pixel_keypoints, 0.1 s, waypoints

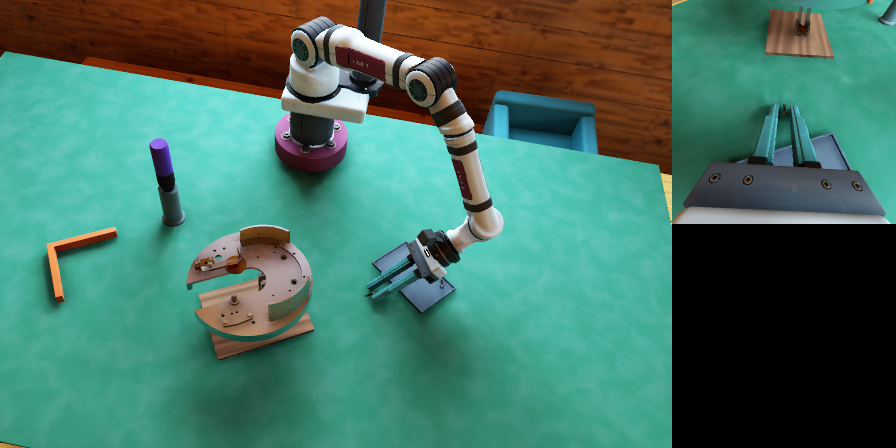R 79 130 1229, -81 53 25, -31 -75 58, 16. Camera 1042, 7 -63 -77

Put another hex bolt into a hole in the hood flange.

R589551500540605504537592497
